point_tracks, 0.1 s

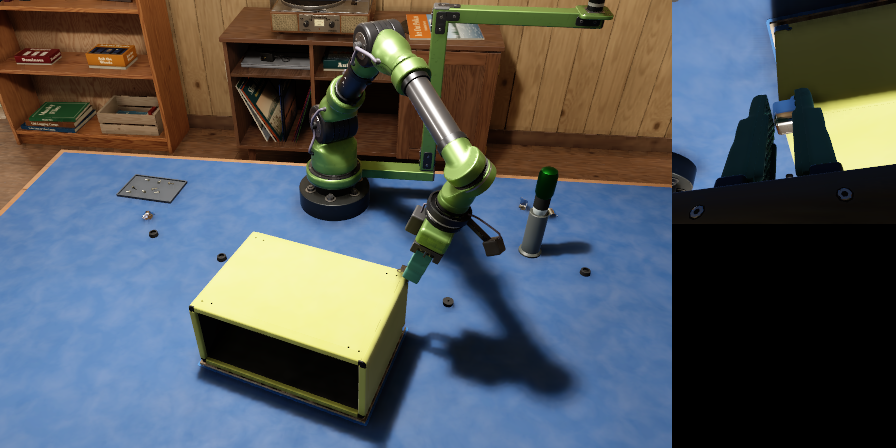R 133 76 969, -27 69 67, -39 56 -73, 18. Camera 814, -1 -79 -61
0: (442.0, 218.7, 0.888)
1: (417.3, 261.4, 0.983)
2: (410.8, 275.3, 0.955)

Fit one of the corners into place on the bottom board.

0: (440.4, 220.7, 0.891)
1: (415.8, 263.6, 0.985)
2: (409.6, 276.7, 0.958)
